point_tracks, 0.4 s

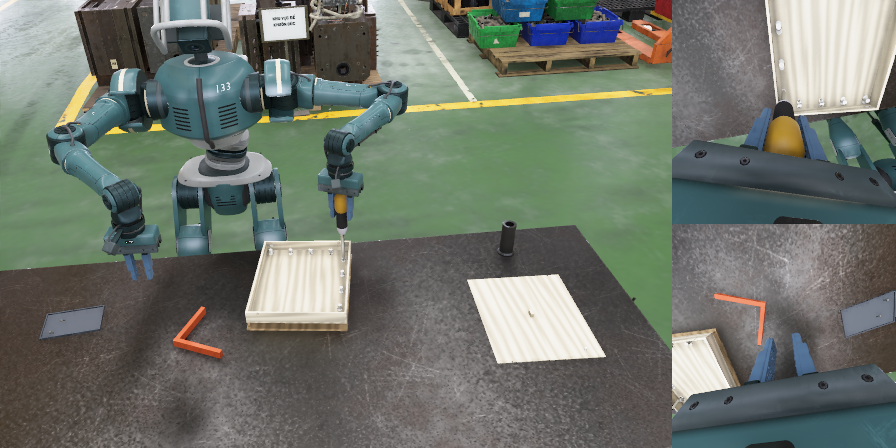R -450 115 1372, 3 83 55, -100 5 -2, 24. L 15 -28 1589, 3 84 54, -94 -16 31, 36. Base. Camera 1035, -4 -83 -55
0: (129.7, 229.7, 1.306)
1: (150.7, 272.1, 1.373)
2: (131.8, 273.1, 1.372)
10: (339.4, 173.0, 1.524)
11: (330.9, 211.1, 1.597)
12: (350.4, 214.4, 1.580)
base: (0.000, 0.000, 0.000)

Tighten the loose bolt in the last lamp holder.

0: (129.6, 229.7, 1.306)
1: (150.6, 272.0, 1.373)
2: (131.8, 273.0, 1.372)
10: (339.7, 175.1, 1.526)
11: (337.4, 214.1, 1.594)
12: (344.4, 215.3, 1.588)
